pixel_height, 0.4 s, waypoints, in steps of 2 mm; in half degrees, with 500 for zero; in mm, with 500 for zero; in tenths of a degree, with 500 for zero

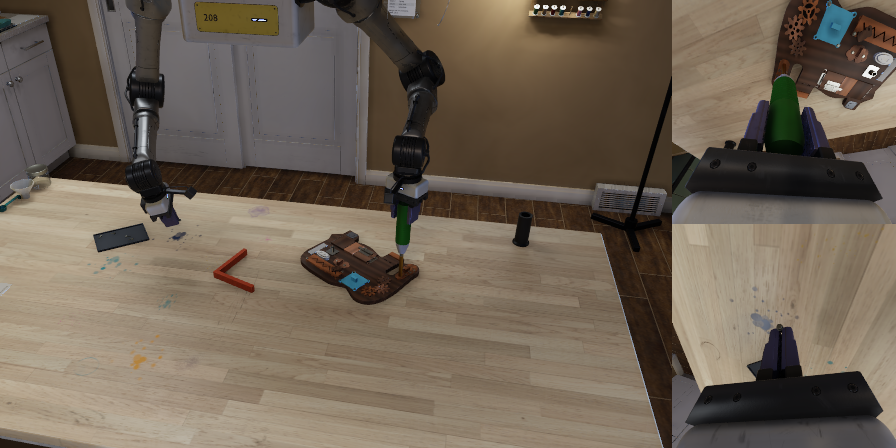R -467 917 1470, 22 95 23, 10 21 -97, 2. L 170 810 1325, 0 100 -1, -77 0 64, 37. Base. Camera 1780, 0 53 85, 100 0 0

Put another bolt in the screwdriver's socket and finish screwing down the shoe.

R224232425509495447499 L404214484500500500463
